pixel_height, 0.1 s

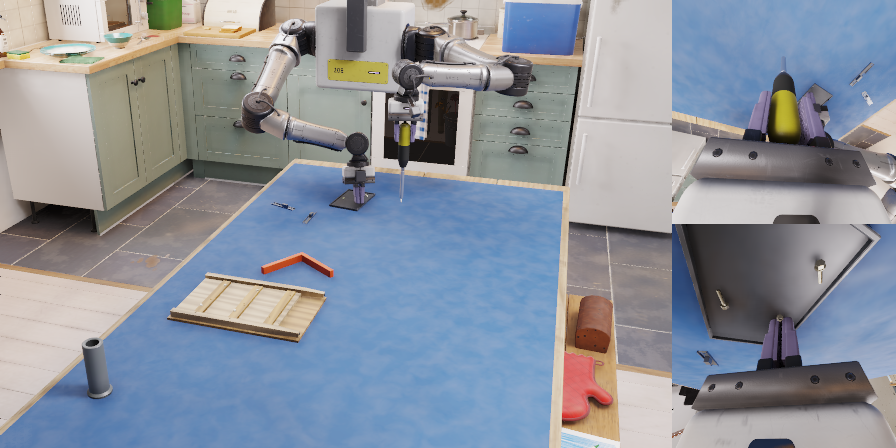R 74 857 2107, 4 96 -27, 99 0 14, 2. L 193 608 1961, -1 100 -3, -100 -1 4, 32. Base. Camera 877, 0 41 91, 100 0 0

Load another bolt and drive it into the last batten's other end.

R358198021500500500498 L403135270500500500468 B500500500
